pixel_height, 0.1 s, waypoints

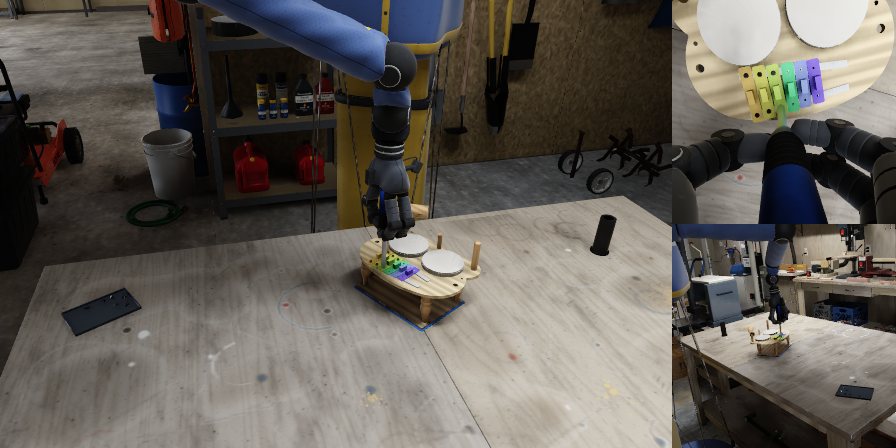R 104 608 1021, -2 100 -6, 44 -5 -90, 11, tips 0 -19 157, 15 15 159, -15 14 159. Base. Camera 793, 0 50 87, 100 0 0

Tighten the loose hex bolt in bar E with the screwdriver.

R383233183499500501490t500515491i500486492m500490496 B500500501
